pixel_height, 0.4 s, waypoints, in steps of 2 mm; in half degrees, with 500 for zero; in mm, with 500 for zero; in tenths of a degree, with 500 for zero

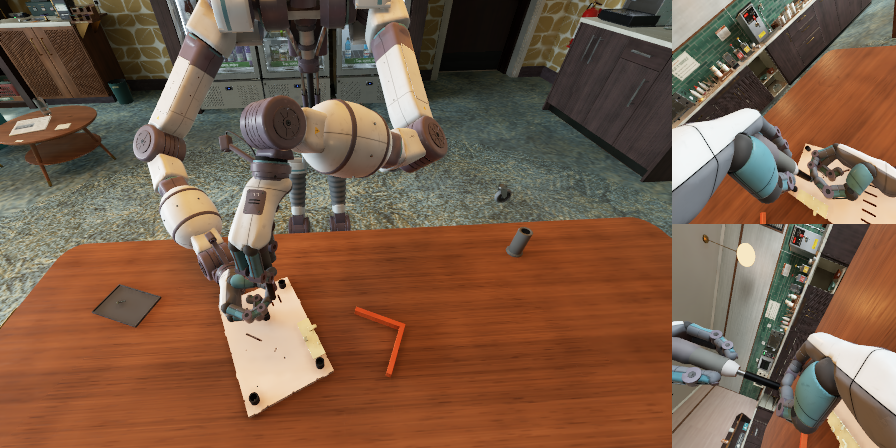R -145 564 367, 95 -21 -21, -20 6 -98, 0, tips 24 50 134, 28 67 135, 9 56 79. L -138 441 364, 6 100 4, 22 -5 97, 17, tips 23 -38 152, 33 -81 155, 8 -70 152. Base. Camera 1487, -1 68 73, 100 2 0

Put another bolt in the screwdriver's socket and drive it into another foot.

R273298462500499500500t501507496i501491494m500500501 L266264522500516500486t502469488i497521492m500507497 B500500500
